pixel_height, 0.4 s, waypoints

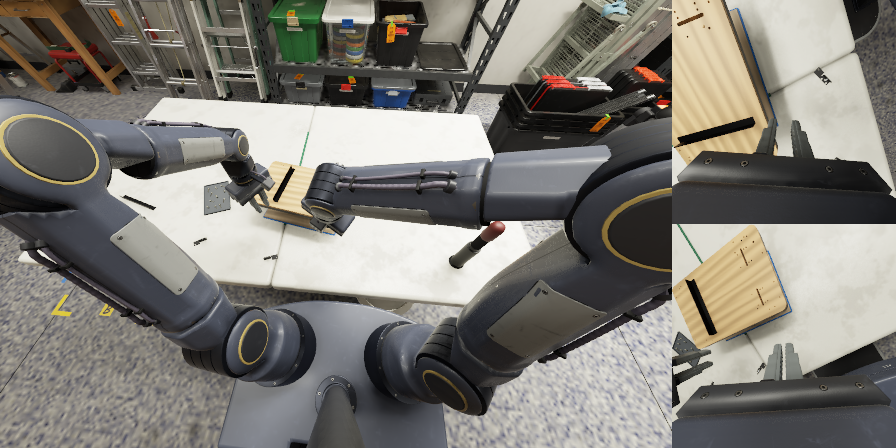R -24 488 308, -7 94 33, 81 25 -54, 4. L -224 548 404, 5 100 0, -61 3 -79, 20. Base. Camera 694, 0 85 53, 100 0 0

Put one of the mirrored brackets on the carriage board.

R326221207500500500503 L260226113498448503500
